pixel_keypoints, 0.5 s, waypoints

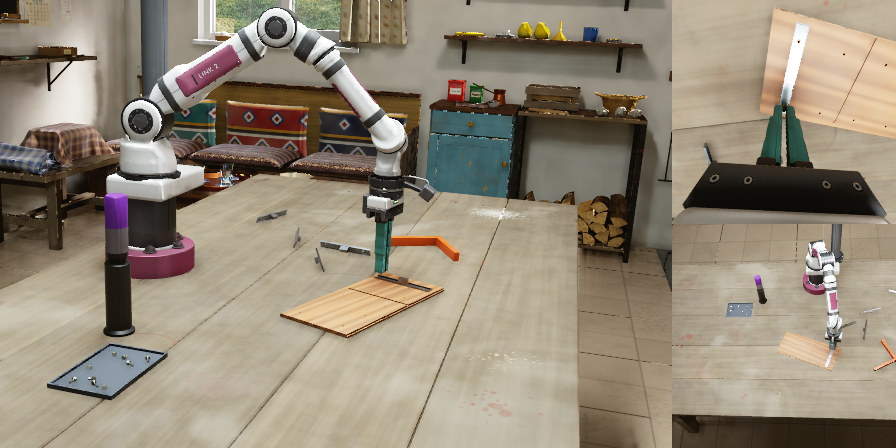R 87 79 1517, -5 97 25, -49 20 -85, 5. Camera 1242, 4 -97 -25

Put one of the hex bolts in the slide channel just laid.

R548472500547561498542564502
